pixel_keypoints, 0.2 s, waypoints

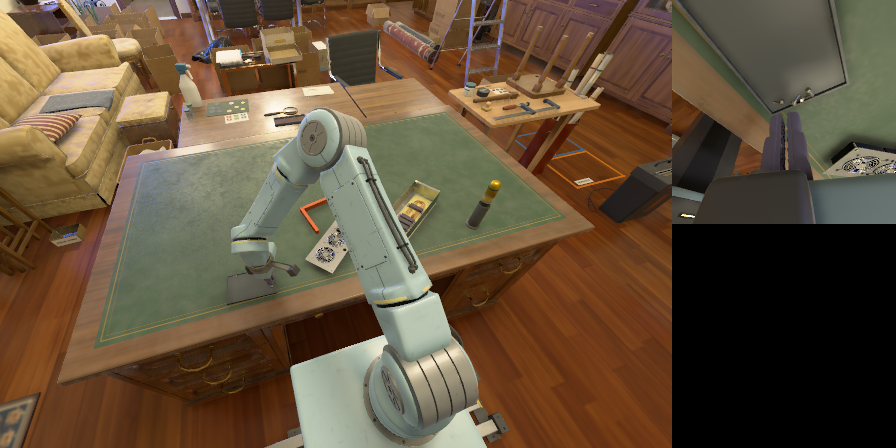R -195 166 803, 6 65 76, 2 -76 65, 4. Base. Camera 1525, 0 -65 -76

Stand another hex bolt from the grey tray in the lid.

R429555510438595507438581513 B500501500
